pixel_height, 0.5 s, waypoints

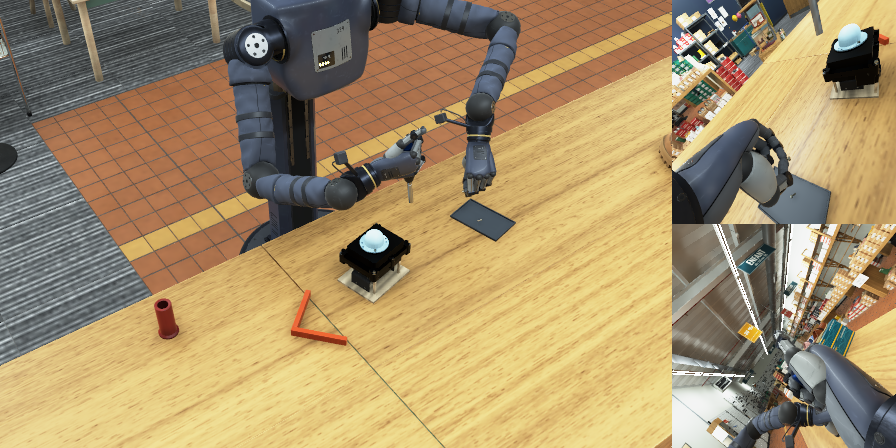R 172 1024 1445, 41 -30 86, 87 -16 -47, 0, tips 68 94 79, 21 38 76, 6 30 66, -11 29 65, -28 40 74. L 330 1298 1550, -9 100 -3, -4 3 100, 0, tips 18 -41 105, 19 -54 107, 7 -44 66, -10 -42 59, -21 -41 54. Base. Camera 1415, 0 67 74, 100 1 0

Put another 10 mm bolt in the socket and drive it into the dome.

R424125401505492495500t496502501i500500496m500502495r499502496l500500498 L463193128491483539500t500499500i500502499m500500500r501501500l501501500 B500500500
